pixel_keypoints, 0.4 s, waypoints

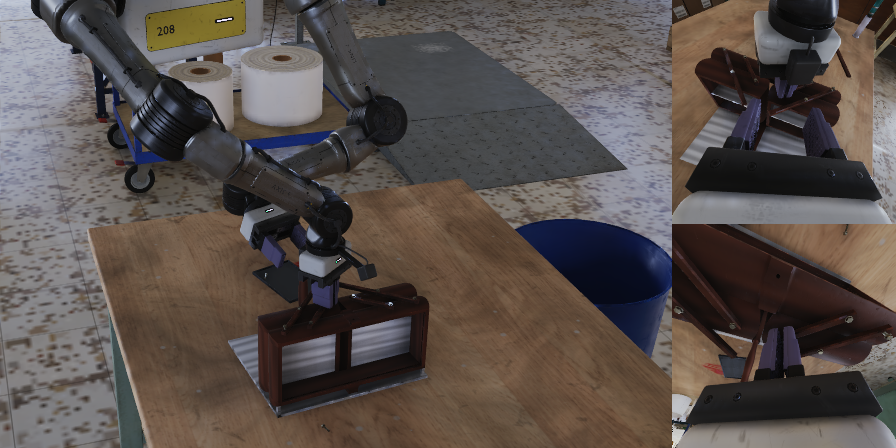R -19 133 1891, -1 89 46, -54 38 -75, 5. L -80 51 1935, 59 66 -46, -77 29 -57, 54. Base. Camera 1174, 2 -89 -46

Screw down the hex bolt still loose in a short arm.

R485533506488616504481621508 L419475501439548501471530501 B500500500
